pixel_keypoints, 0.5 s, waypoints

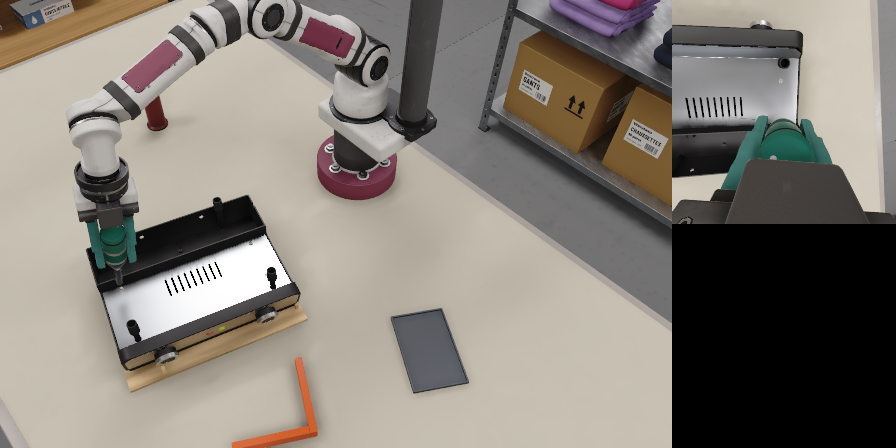R -338 50 971, -12 73 68, -92 18 -35, 34. Camera 970, 1 -65 -76

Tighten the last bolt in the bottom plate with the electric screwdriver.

R273462505289547499275550511
